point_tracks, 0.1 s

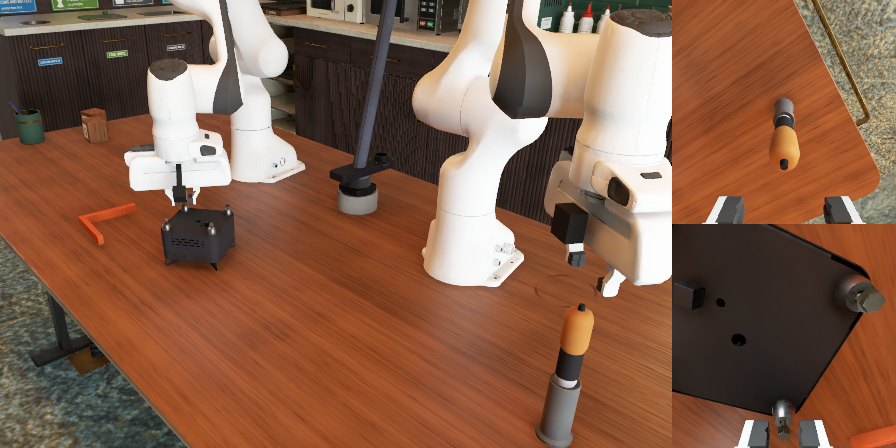R -318 -53 1262, -4 84 55, -98 8 -18, 20. L 301 54 711, -1 90 43, 18 42 -89, 54. Camera 1368, 1 -90 -43
0: (176.7, 145.9, 1.196)
1: (192.5, 197.2, 1.265)
2: (173.1, 198.4, 1.258)
10: (611.8, 172.7, 0.660)
11: (608.7, 284.3, 0.679)
12: (574.0, 253.8, 0.744)

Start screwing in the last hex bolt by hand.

0: (176.6, 146.1, 1.195)
1: (191.8, 197.2, 1.265)
2: (173.9, 198.4, 1.258)
